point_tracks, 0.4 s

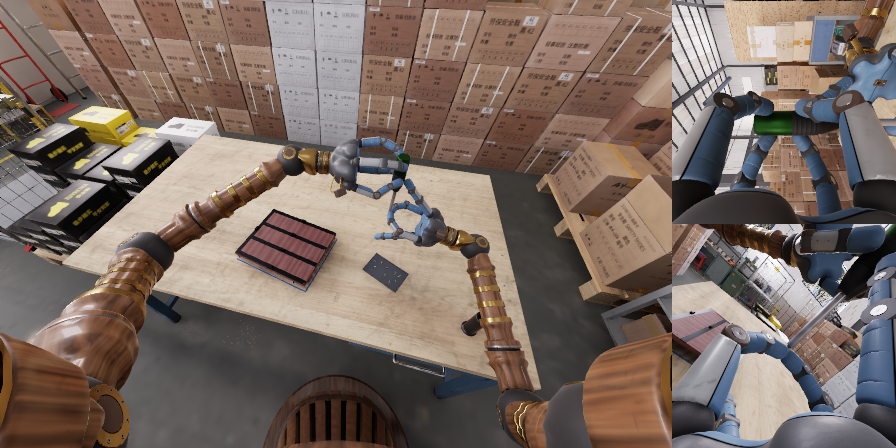R 165 -37 766, -92 -38 6, 34 -72 60, 0, tips 0 -7 162, 134 0 167, 0 7 162, -137 0 165. L 164 -144 635, 99 9 -6, -9 99 10, 44, tips 0 33 177, 32 1 178, -2 -30 177, -31 -1 178. Base. Head 0 50. Camera 835, 0 -64 -77
0: (423.4, 225.9, 0.758)
1: (386.7, 213.5, 0.760)
2: (388.0, 209.1, 0.772)
3: (0.000, -0.007, 0.162)
4: (0.134, 0.000, 0.167)
5: (0.000, 0.007, 0.162)
6: (-0.137, 0.000, 0.165)
10: (351.8, 164.3, 0.642)
11: (396.4, 180.2, 0.638)
12: (399.1, 155.4, 0.632)
13: (0.000, 0.033, 0.177)
14: (0.032, 0.001, 0.178)
15: (-0.002, -0.030, 0.177)
16: (-0.031, -0.001, 0.178)
base: (0.000, 0.000, 0.000)
head: (0.001, 0.874)

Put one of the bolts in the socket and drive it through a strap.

0: (423.7, 225.6, 0.756)
1: (386.8, 213.4, 0.758)
2: (388.2, 209.0, 0.770)
3: (0.000, -0.007, 0.161)
4: (0.140, 0.000, 0.163)
5: (0.000, 0.005, 0.160)
6: (-0.139, 0.000, 0.164)
10: (351.9, 164.3, 0.642)
11: (396.7, 177.4, 0.637)
12: (398.8, 158.2, 0.632)
13: (-0.003, 0.009, 0.165)
14: (0.000, -0.018, 0.159)
15: (0.017, 0.003, 0.156)
16: (0.002, 0.018, 0.157)
head: (-0.002, 0.875)
